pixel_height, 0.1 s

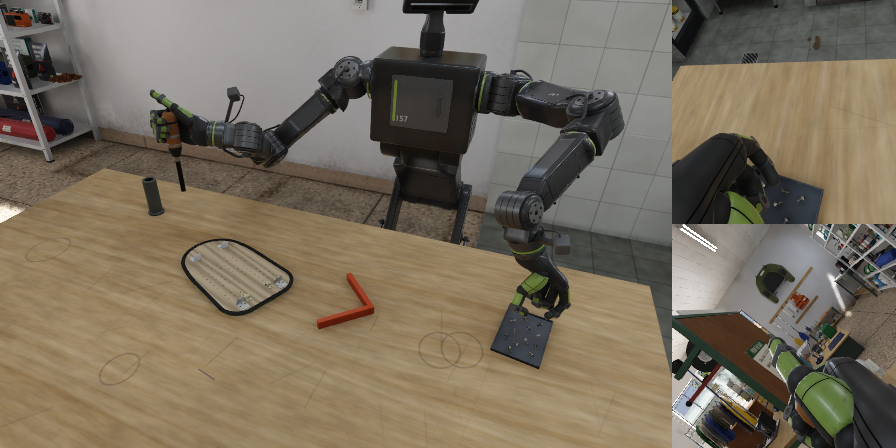R -421 367 982, -78 -10 -62, -61 -11 79, 0, tips 66 95 80, 21 43 79, 5 37 74, -11 39 75, -30 52 78. L 376 628 650, -24 92 -31, -93 -31 -18, 26, tips 16 -19 107, 16 -75 108, 6 -44 74, -10 -40 66, -21 -39 59. Base. Camera 728, 0 54 84, 100 0 0

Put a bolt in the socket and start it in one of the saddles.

R144125360500500500500t499500501i500499496m500501496r500501498l501500499 L529333078508536484500t500500500i499500500m500500500r500500500l500500500 B500500500
